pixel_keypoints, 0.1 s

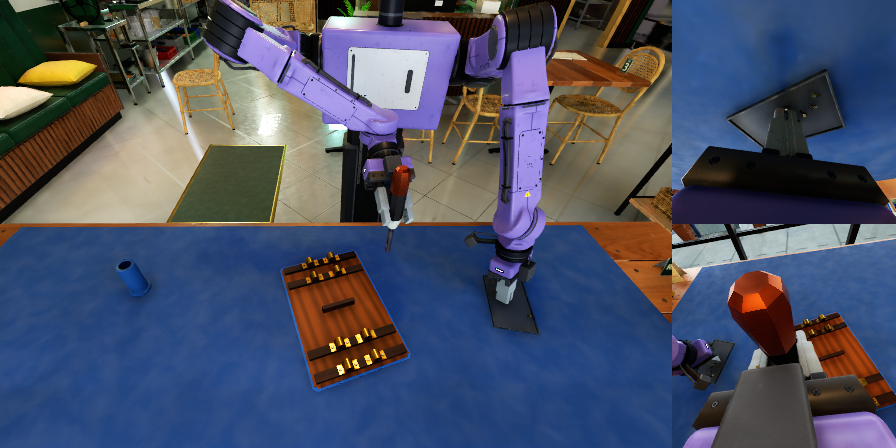R 122 -13 618, 14 95 -28, -98 10 -14, 35. L 401 170 737, 14 85 51, 77 -42 48, 4. Base. Camera 634, 2 -74 -68

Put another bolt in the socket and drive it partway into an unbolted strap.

R549408500571487499548490501 L672543502669598504661608500
